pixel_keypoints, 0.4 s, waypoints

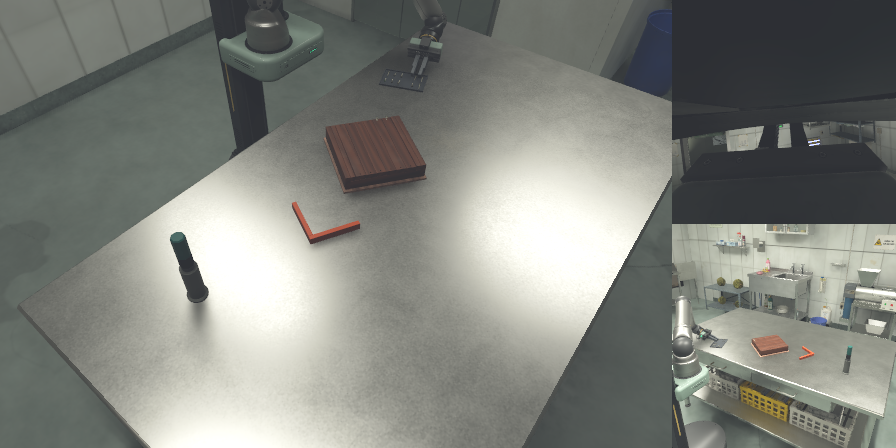R 272 -509 1674, -34 90 -28, 93 28 -24, 14. Base. Camera 933, 0 -66 -75

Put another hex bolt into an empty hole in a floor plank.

R589231500575273500583275501
